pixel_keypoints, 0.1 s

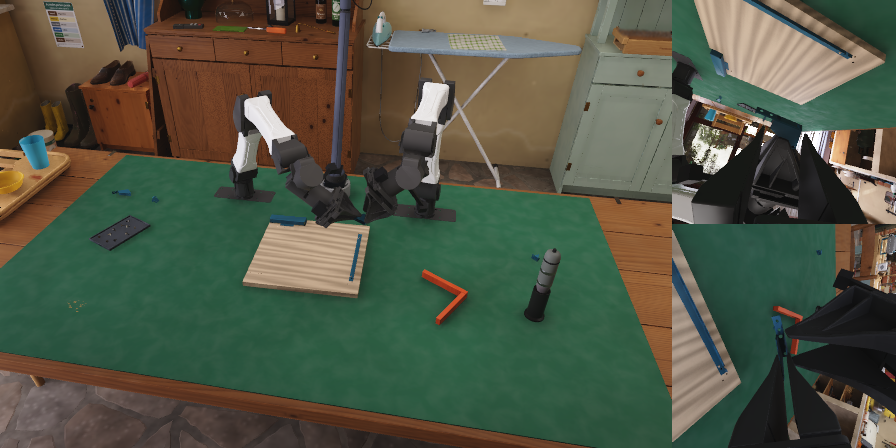R 53 -24 1310, 79 58 22, 59 -61 -53, 8. L 83 -25 1309, -78 48 41, 4 69 -73, 41. Camera 916, 0 -82 -58

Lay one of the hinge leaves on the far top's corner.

R483443500517489498522481502 L576445494537494492535468496
